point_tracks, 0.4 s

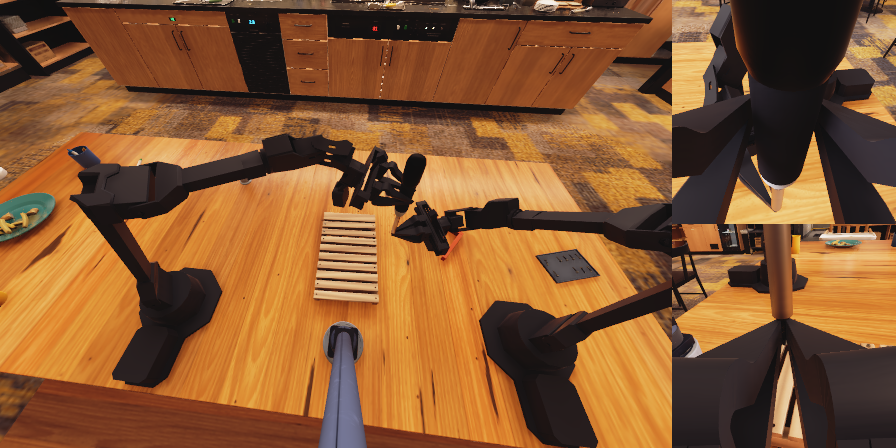R 153 25 574, -98 20 1, -16 -80 58, 2. L 145 -58 455, 90 43 9, -32 77 -55, 29. Camera 659, 0 -59 -81
0: (440.9, 223.3, 0.573)
1: (396.2, 236.2, 0.567)
2: (393.6, 229.1, 0.580)
10: (354.0, 167.9, 0.445)
11: (404.8, 203.4, 0.442)
12: (408.2, 186.4, 0.469)

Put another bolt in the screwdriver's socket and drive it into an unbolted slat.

0: (441.1, 222.2, 0.570)
1: (396.3, 234.7, 0.563)
2: (393.7, 228.2, 0.575)
10: (353.6, 167.7, 0.444)
11: (404.6, 202.4, 0.443)
12: (407.6, 187.0, 0.468)
